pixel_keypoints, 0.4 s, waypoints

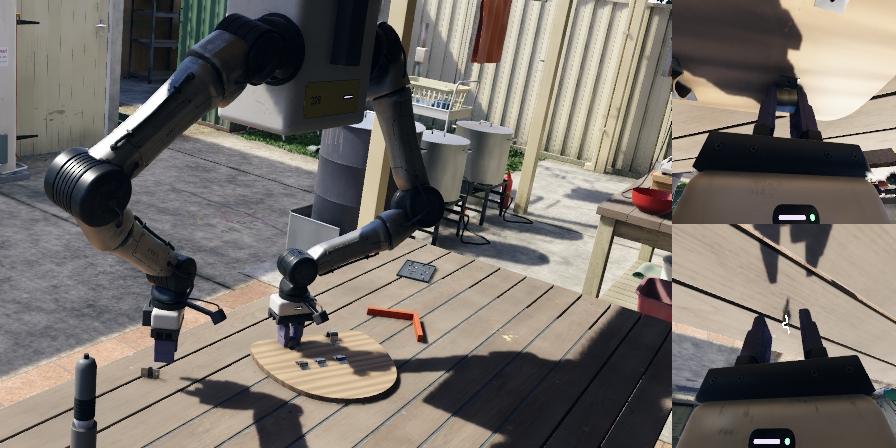R -339 253 1505, -13 94 30, 7 31 -95, 36. L -106 259 1711, -12 95 29, -87 4 -49, 20. Base. Camera 801, 13 -94 -30

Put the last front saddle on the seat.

R334605500332676502328698498 L458597500442671498463667503 B500500500
